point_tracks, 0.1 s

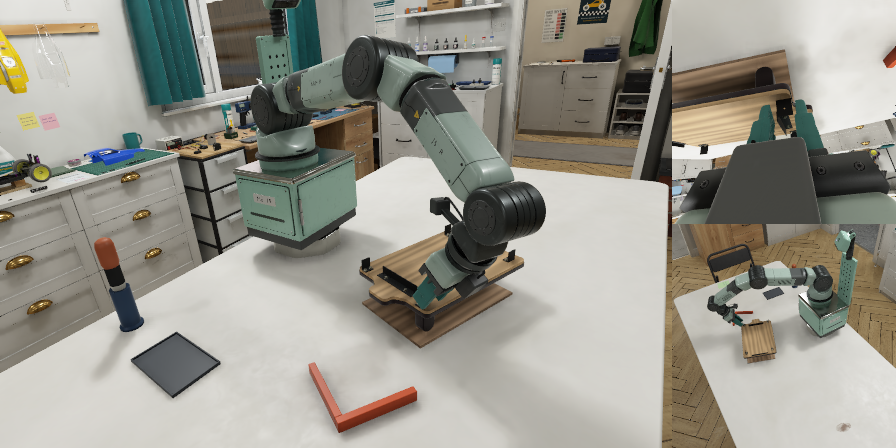R 158 118 683, -23 59 77, -84 28 -47, 28. Camera 517, -8 -91 -41
0: (463.2, 255.5, 0.590)
1: (439.5, 288.4, 0.694)
2: (418.8, 298.7, 0.672)

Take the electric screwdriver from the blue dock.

0: (463.5, 251.3, 0.587)
1: (439.6, 284.9, 0.691)
2: (418.8, 295.2, 0.669)
